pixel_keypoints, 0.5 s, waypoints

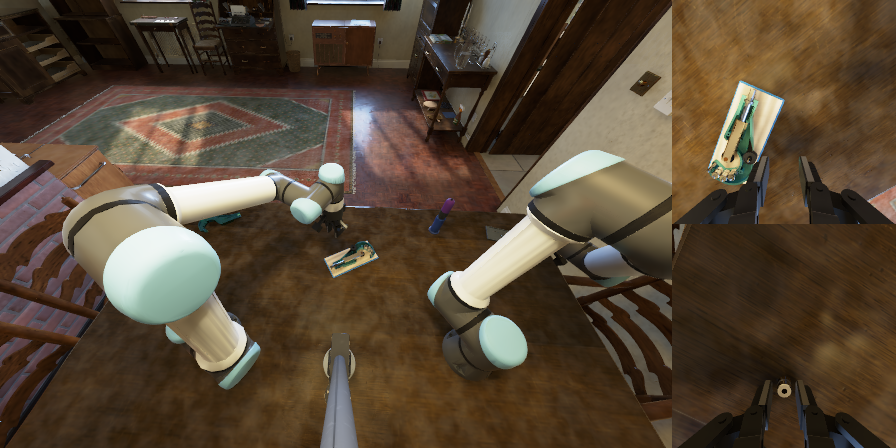R 777 138 934, 0 61 79, -89 35 -28, 25. L -11 24 880, 0 61 79, -76 -51 40, 32. Camera 857, 0 -61 -79

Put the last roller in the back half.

R705524499685546495682549502 L496477500
